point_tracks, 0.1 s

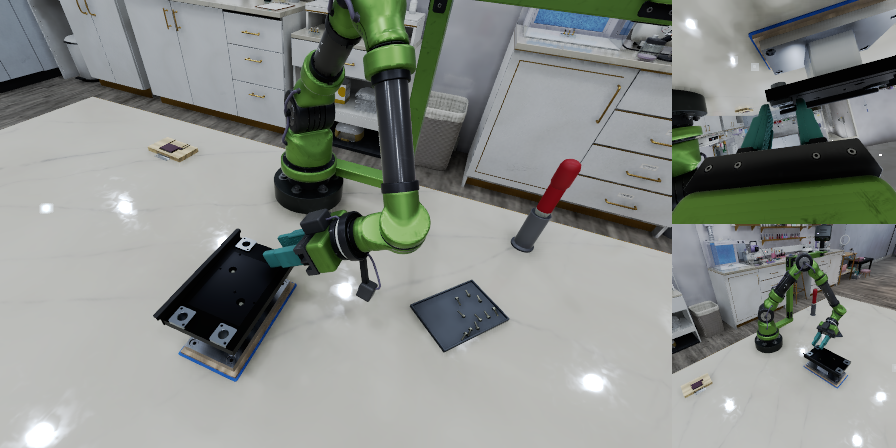R -91 43 541, -81 18 55, -39 54 -75, 35. Camera 500, 6 -74 -67
0: (339.4, 237.9, 0.474)
1: (287.8, 239.8, 0.561)
2: (270.7, 259.7, 0.520)

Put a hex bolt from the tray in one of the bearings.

0: (339.6, 235.4, 0.471)
1: (287.7, 237.7, 0.558)
2: (270.5, 257.6, 0.517)
